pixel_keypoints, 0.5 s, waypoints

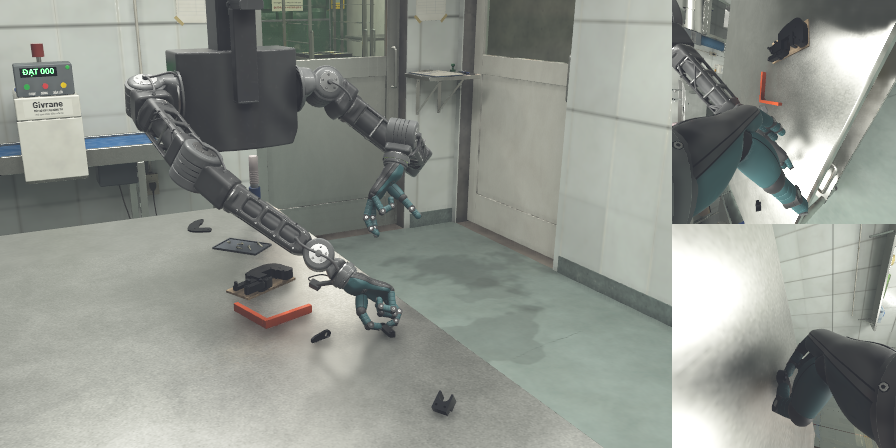R 110 232 1556, 29 87 -40, 91 -13 39, 4, tips 18 33 106, 18 60 107, 6 45 63, -10 43 56. L 145 -3 1707, 40 89 -20, 92 -39 8, 94, tips 15 7 125, 23 -102 125, 6 -103 125, -10 -40 66. Base. Camera 700, -1 -95 -30

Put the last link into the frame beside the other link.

R521543501538614500546611498t501508496i502491495m500500500r500500500 L526399431556467443529479443t501465499i499515503m500516501r500500494 B500500500
